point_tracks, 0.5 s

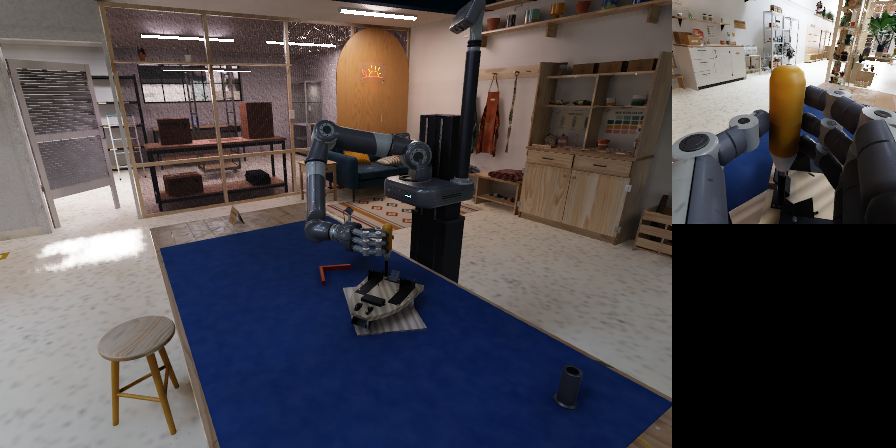R 170 54 1278, 89 12 -45, -46 31 -83, 28, tips 0 -25 174, 30 26 178, 0 26 178, -30 26 178. Base. Camera 690, -2 -94 -33
0: (352.6, 234.1, 1.331)
1: (386.4, 236.3, 1.298)
2: (381.5, 241.0, 1.258)
3: (0.000, -0.025, 0.174)
4: (0.030, 0.026, 0.178)
5: (0.000, 0.026, 0.178)
6: (-0.030, 0.026, 0.178)
base: (0.000, 0.000, 0.000)

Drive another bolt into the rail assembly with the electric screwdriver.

0: (352.6, 230.6, 1.328)
1: (385.6, 233.3, 1.288)
2: (382.3, 236.5, 1.261)
3: (0.000, -0.004, 0.166)
4: (0.030, 0.011, 0.172)
5: (0.000, 0.014, 0.174)
6: (-0.030, 0.012, 0.173)
